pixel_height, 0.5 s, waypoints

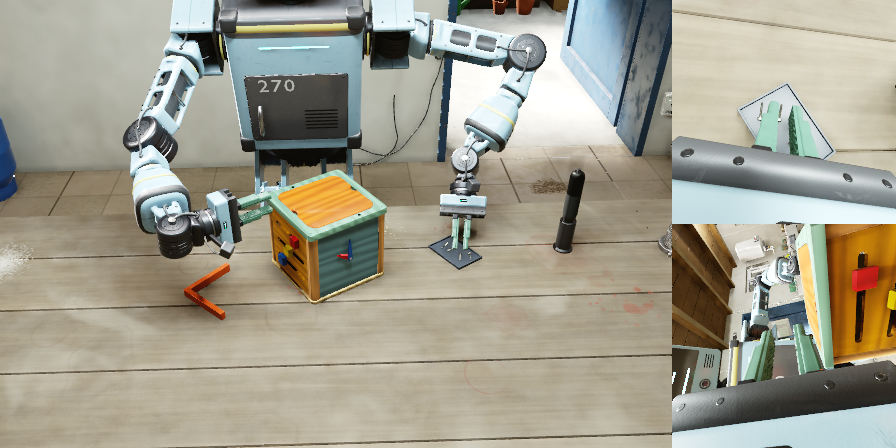R -168 805 1240, 84 -1 54, 1 100 1, 24. L 287 1014 1361, -10 71 -70, -99 0 15, 14. Base. Camera 1049, -1 57 82, 100 2 0

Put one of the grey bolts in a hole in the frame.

L460250017500501500500 B500500500
